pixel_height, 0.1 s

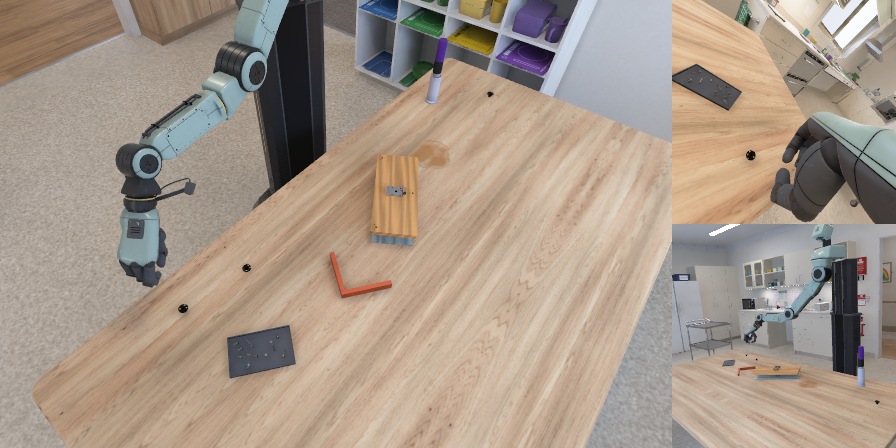R -412 831 530, -8 100 1, -3 0 -100, 3, tips 23 41 129, 24 72 131, 8 52 89, -13 49 79. Base. Camera 945, 0 78 63, 100 0 0

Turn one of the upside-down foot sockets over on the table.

R158270113500500500499t500500500i500500501m500500500r500500499 B500500500
